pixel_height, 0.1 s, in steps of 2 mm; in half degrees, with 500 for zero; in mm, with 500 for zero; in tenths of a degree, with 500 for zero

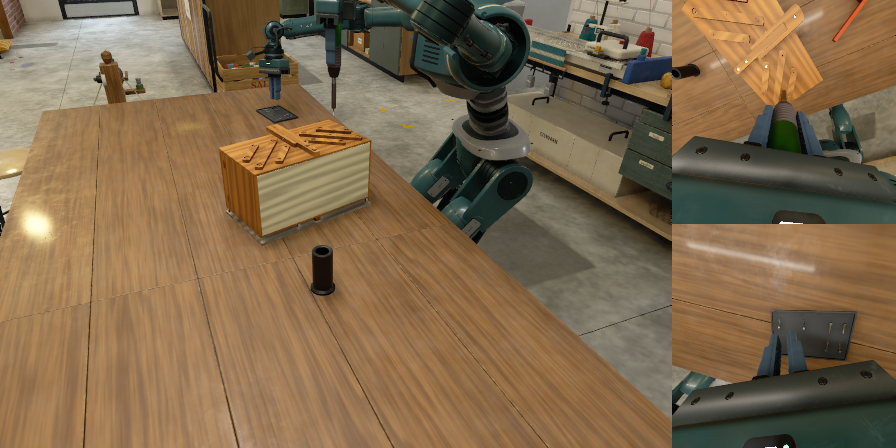R -207 530 1675, 0 98 -20, -71 14 69, 11. L -5 261 1103, -1 100 0, 24 0 97, 31. Base. Camera 1373, 0 53 85, 100 0 0

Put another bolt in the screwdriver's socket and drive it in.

R270098410517510499500 L336061553500500499470
